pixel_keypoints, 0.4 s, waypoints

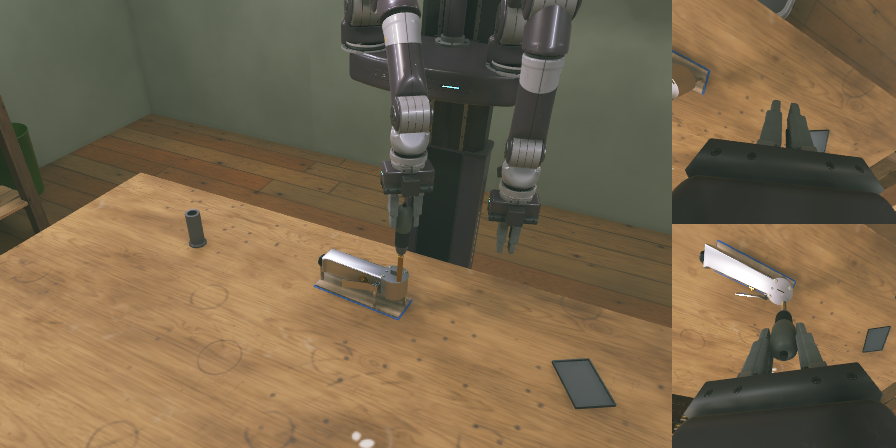R 137 -10 1088, 1 83 55, 100 -5 6, 34. L 362 45 1148, 1 83 56, 99 8 -15, 13. Base. Camera 861, -1 -83 -56

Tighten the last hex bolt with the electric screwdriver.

R570416504561495504570494502 L677459500675531500660529500 B500500500
